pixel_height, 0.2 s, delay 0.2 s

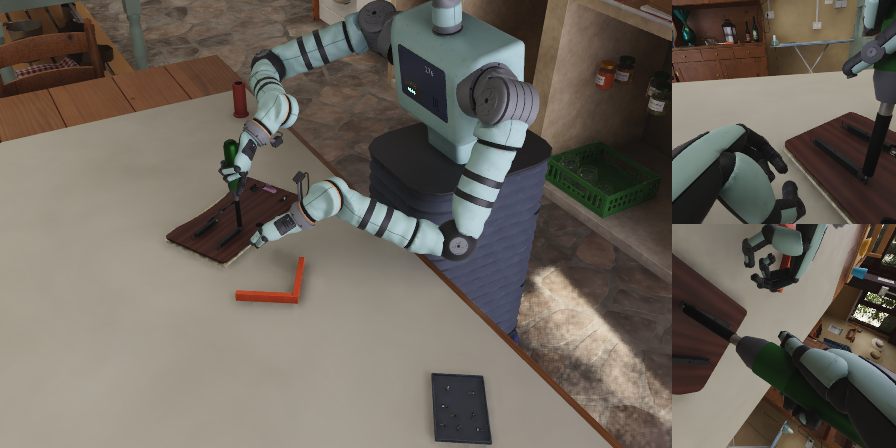R -266 833 1313, -87 49 2, 8 18 -98, 0, tips 56 80 66, 17 31 73, 4 21 58. L -168 961 1244, -47 76 45, 68 0 73, 4, tips 14 -27 90, 15 -52 91, 5 -36 62. Base. Camera 1003, 0 59 80, 100 0 0

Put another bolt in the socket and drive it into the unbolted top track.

R215174170500500500500t498500502i500498493m500503493 L259238043500500500499t500500500i500500500m500500499 B500500500
